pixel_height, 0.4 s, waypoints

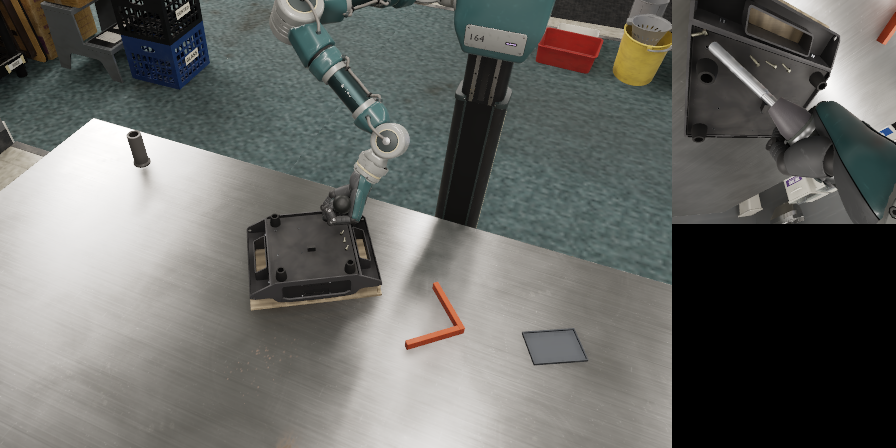R -38 827 850, -94 32 -7, 31 83 -47, 0, tips 36 64 103, 20 34 74, 5 34 74, -9 29 71, -21 28 70. Base. Camera 1010, 0 71 70, 100 -1 0

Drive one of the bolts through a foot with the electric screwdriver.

R320204201474479493500t497510493i501508478m501507477r499511474l498512474
